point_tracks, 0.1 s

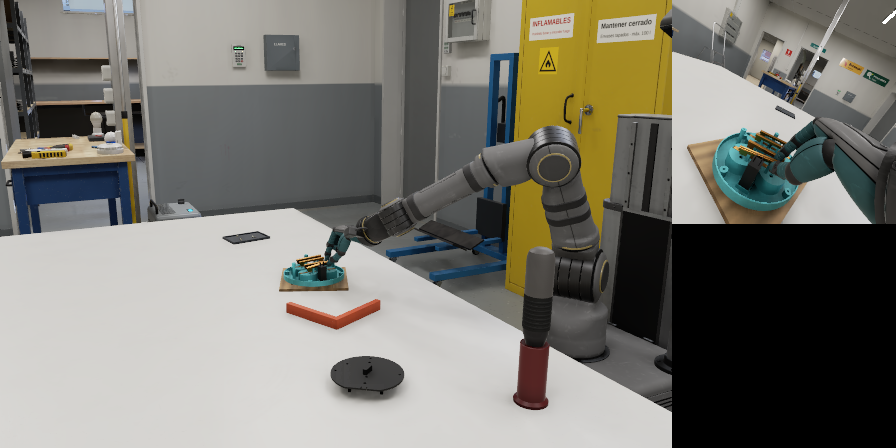R -15 80 1355, -47 81 34, -38 -53 76, 0, tips 13 33 104, 14 47 105, 6 38 54. Base. Camera 448, -1 -97 -23
0: (354.3, 214.7, 1.314)
1: (330.1, 261.6, 1.347)
2: (326.8, 256.4, 1.363)
3: (0.013, 0.033, 0.104)
4: (0.014, 0.047, 0.105)
5: (0.006, 0.038, 0.054)
base: (0.000, 0.000, 0.000)

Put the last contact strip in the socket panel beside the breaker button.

0: (353.5, 215.5, 1.310)
1: (330.1, 262.1, 1.348)
2: (327.3, 256.8, 1.363)
3: (0.013, 0.038, 0.103)
4: (0.014, 0.041, 0.103)
